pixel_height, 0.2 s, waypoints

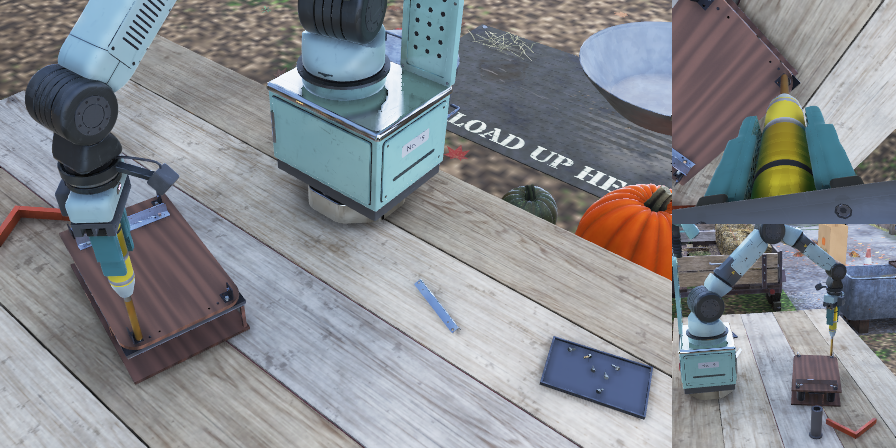R -288 626 662, 1 100 0, 2 0 -100, 35. Camera 871, -1 66 75, 100 1 0

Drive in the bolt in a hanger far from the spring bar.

R117254243499500500465
